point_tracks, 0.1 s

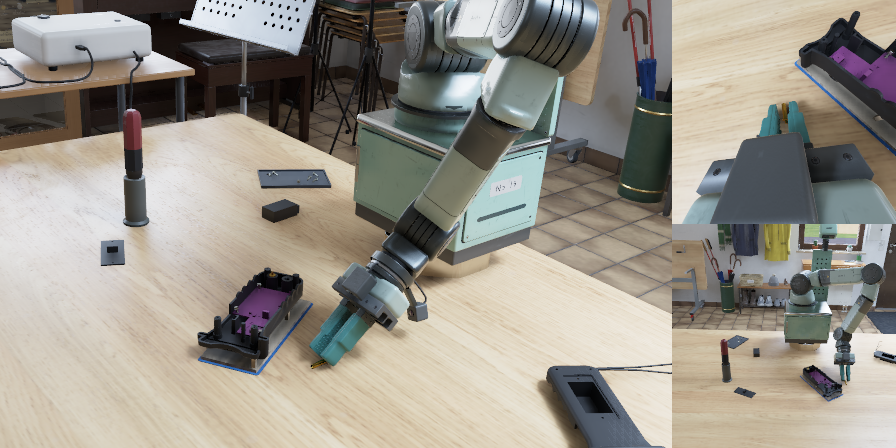R -13 173 1150, -64 75 -19, -62 -35 70, 16. Camera 1405, 6 -91 -40
0: (380.1, 282.3, 1.172)
1: (333.4, 355.0, 1.137)
2: (317.4, 343.0, 1.162)

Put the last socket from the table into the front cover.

0: (380.5, 284.0, 1.173)
1: (333.9, 356.6, 1.138)
2: (317.9, 344.6, 1.163)
